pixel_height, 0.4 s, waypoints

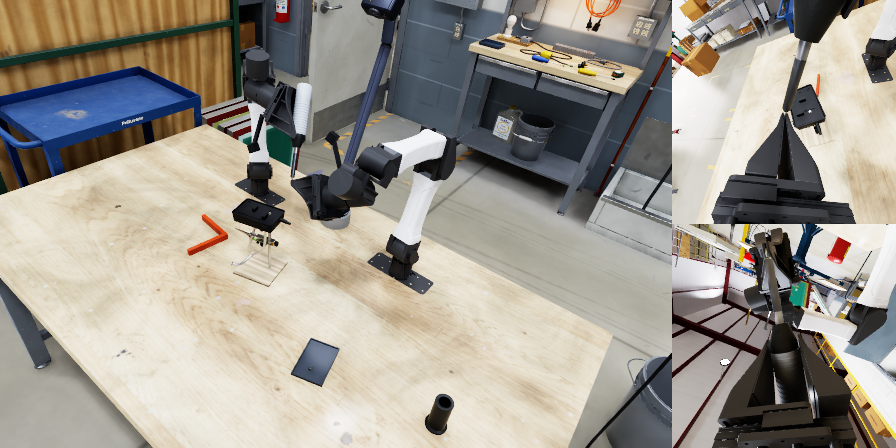R -49 497 999, 74 10 -66, 52 54 66, 36. L -45 580 927, -84 42 35, 54 53 65, 1. Camera 921, 5 60 80, 100 -9 0

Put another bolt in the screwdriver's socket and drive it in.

R296136423498524482490 L294182341500500500499
